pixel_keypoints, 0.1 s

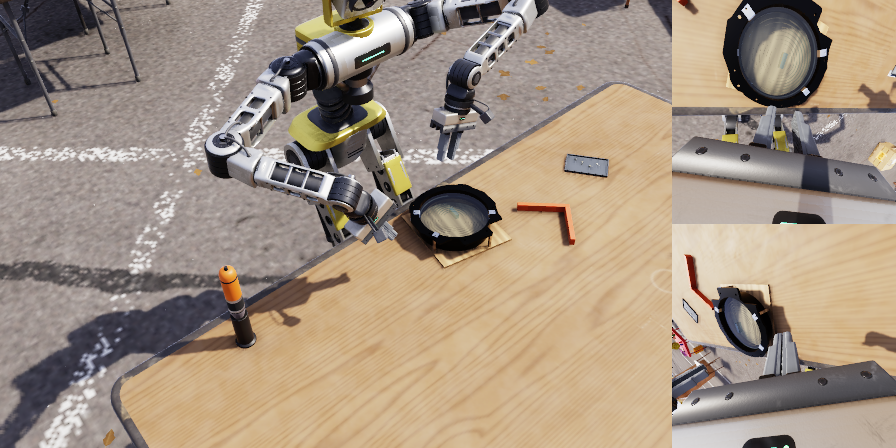R 125 22 1498, 51 40 76, -64 77 3, 0. L 276 -173 1623, -13 86 50, -83 18 -53, 24. Base. Camera 1188, -8 -73 -68

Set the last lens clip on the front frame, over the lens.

R531474509563496506554508509 L619329500602398500615394500 B500500500
